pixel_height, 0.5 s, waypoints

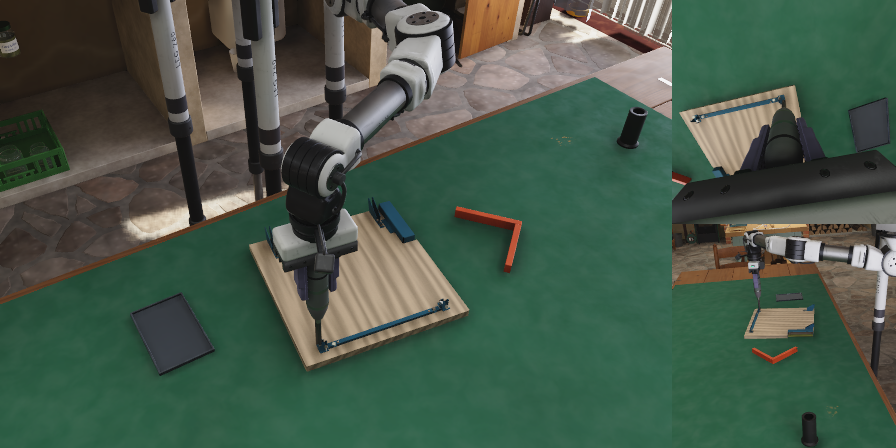R -28 737 676, 0 100 0, -92 0 -39, 35. Base. Camera 896, 0 67 74, 100 0 0

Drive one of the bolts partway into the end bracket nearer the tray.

R316288153499500500465 B500500500
